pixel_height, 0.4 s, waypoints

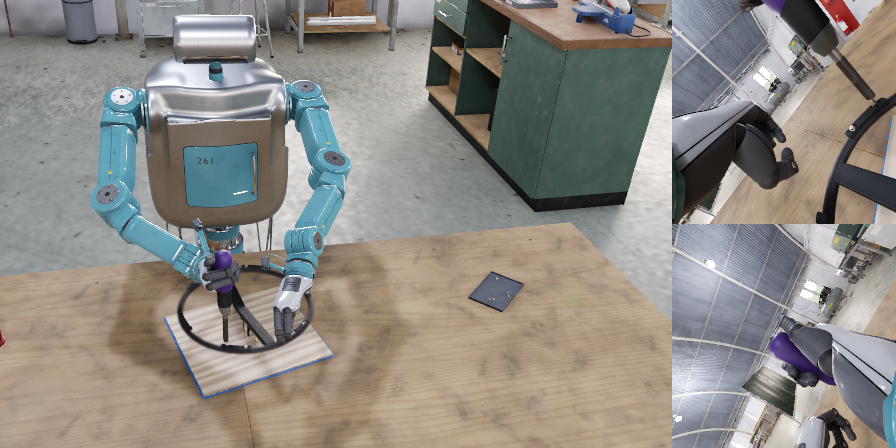R -132 781 1103, 88 -40 -25, -29 -4 -96, 0, tips 67 95 78, 21 30 76, 5 28 63. L -59 956 1089, 0 91 -41, 15 41 90, 3, tips 17 -33 107, 18 -60 108, 6 -43 74. Base. Camera 1093, 3 52 85, 100 -5 0

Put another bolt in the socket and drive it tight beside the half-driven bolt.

R247269307500500501500t498500502i501501489m501505494 L283342137500500500501t500500500i500499500m500500500 B500501500
